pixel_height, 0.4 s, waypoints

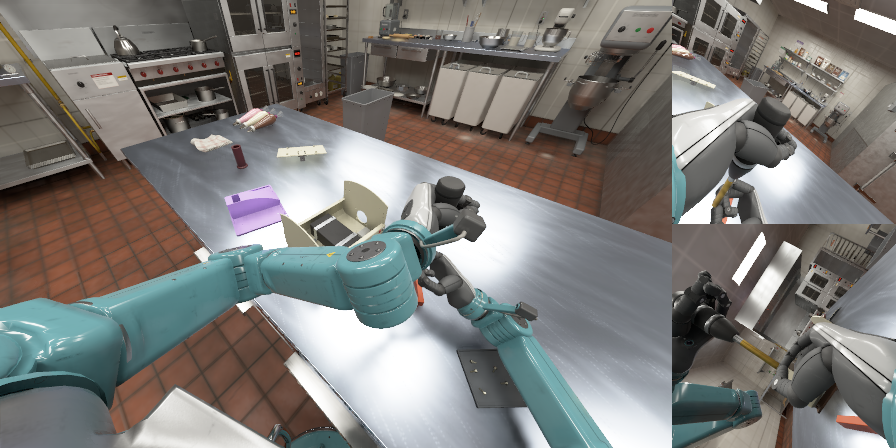R 147 370 252, -93 -33 -14, -11 -11 99, 0, tips 18 40 106, 19 53 107, 6 45 64. L 207 227 265, 95 25 21, 21 5 -98, 0, tips 15 -44 122, 21 -47 125, 5 -41 122. Base. Head 21 45. Camera 528, 0 70 71, 100 0 0

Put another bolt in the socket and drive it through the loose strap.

R410267159t500503498i500498499m500500500 L472201313500500500500t514469482i496535476m500507495 E499500
